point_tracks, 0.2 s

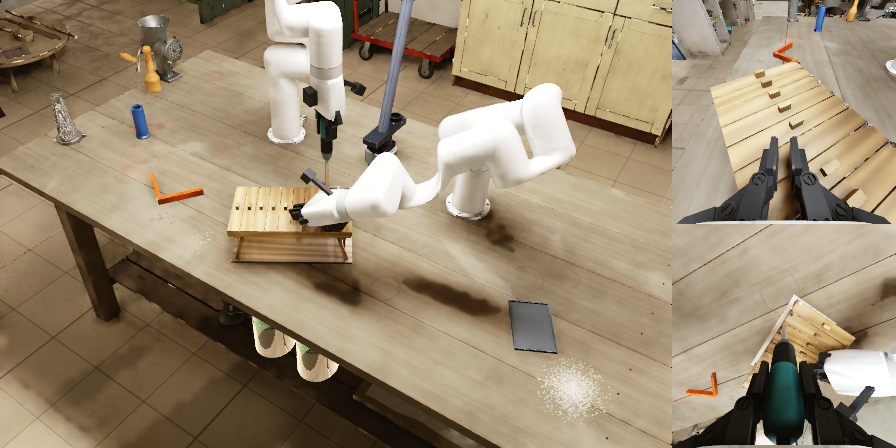R -23 -239 1536, 0 76 65, 52 55 -65, 31. L -89 -31 1544, -75 8 66, 51 -56 65, 12. Camera 1126, 0 -76 -65
0: (325.2, 83.2, 1.458)
1: (320.5, 122.4, 1.553)
2: (331.0, 131.7, 1.519)
10: (335.7, 206.0, 1.465)
11: (303.0, 207.1, 1.554)
12: (296.0, 214.1, 1.534)

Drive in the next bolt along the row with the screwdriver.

0: (324.9, 86.2, 1.465)
1: (323.3, 127.7, 1.550)
2: (327.4, 131.4, 1.536)
10: (335.9, 207.2, 1.468)
11: (303.6, 208.4, 1.558)
12: (296.6, 215.5, 1.537)
